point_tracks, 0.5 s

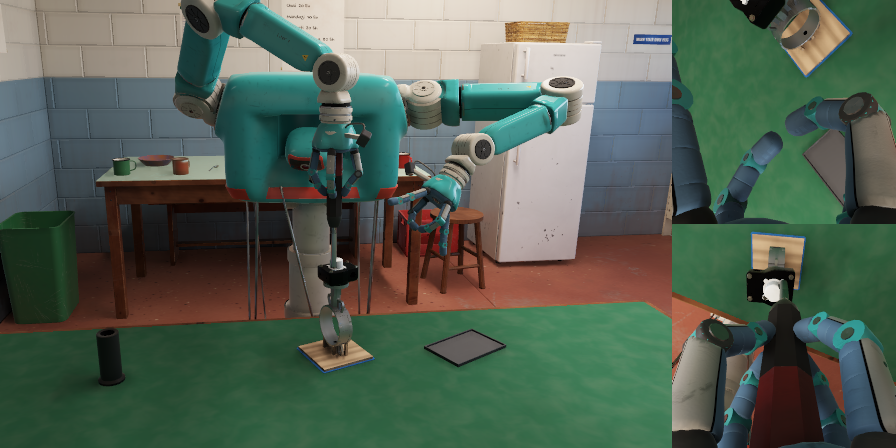R -2 -64 1124, -2 97 26, -98 -6 17, 21, tips 0 -17 123, 18 0 123, 0 18 123, -16 0 123. L 165 13 1230, -58 80 -17, -49 -17 85, 9, tips 0 11 111, 90 0 114, 0 -11 111, -90 0 114. Base. Camera 587, 1 -96 -27
0: (334.6, 124.5, 1.093)
1: (344.5, 189.7, 1.120)
2: (322.9, 188.5, 1.127)
3: (0.000, -0.017, 0.123)
4: (0.018, 0.000, 0.123)
5: (0.000, 0.018, 0.123)
6: (-0.016, 0.000, 0.123)
10: (447.5, 183.4, 1.250)
11: (411.4, 228.2, 1.242)
12: (419.8, 230.7, 1.218)
13: (0.000, 0.011, 0.111)
14: (0.090, 0.000, 0.114)
15: (0.000, -0.011, 0.111)
16: (-0.090, 0.000, 0.114)
base: (0.000, 0.000, 0.000)

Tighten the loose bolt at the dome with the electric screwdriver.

0: (334.8, 125.7, 1.095)
1: (340.8, 190.5, 1.124)
2: (327.1, 189.8, 1.128)
3: (0.001, 0.004, 0.110)
4: (-0.012, 0.000, 0.102)
5: (0.005, -0.012, 0.103)
6: (0.013, 0.000, 0.104)
10: (447.5, 183.3, 1.251)
11: (411.4, 228.1, 1.242)
12: (419.8, 230.6, 1.218)
13: (0.000, 0.010, 0.111)
14: (0.094, 0.000, 0.110)
16: (-0.094, 0.000, 0.110)
